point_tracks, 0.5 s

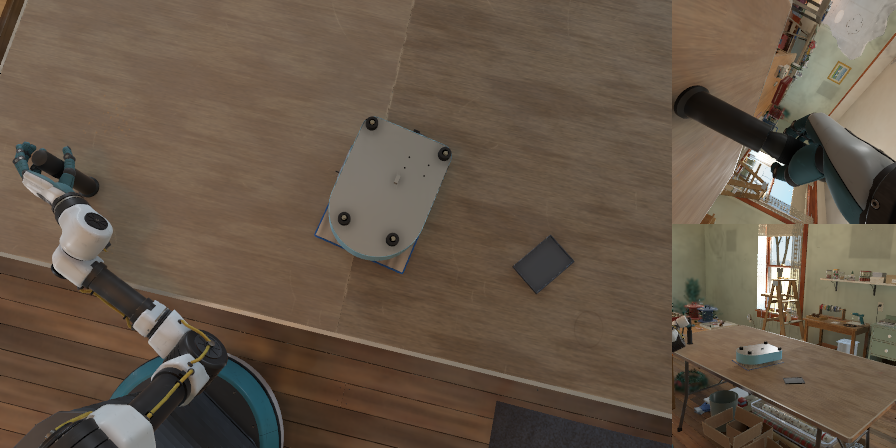R -567 -144 1162, -2 -89 45, -100 3 3, 43, tips 16 29 125, 21 80 127, 4 93 126, -12 96 122, -28 97 106. Base. Camera 1259, 0 -19 -98
0: (43.3, 203.9, 1.108)
1: (71.1, 151.4, 1.161)
2: (40.5, 152.6, 1.163)
3: (0.016, 0.029, 0.125)
4: (0.021, 0.080, 0.127)
5: (0.004, 0.093, 0.126)
6: (-0.012, 0.096, 0.122)
7: (-0.028, 0.097, 0.106)
base: (0.000, 0.000, 0.000)

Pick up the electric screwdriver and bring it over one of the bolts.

0: (43.8, 197.1, 1.116)
1: (81.3, 144.8, 1.168)
2: (31.2, 146.8, 1.171)
3: (0.015, -0.003, 0.124)
4: (0.021, 0.095, 0.125)
5: (0.004, 0.096, 0.125)
6: (-0.012, 0.097, 0.122)
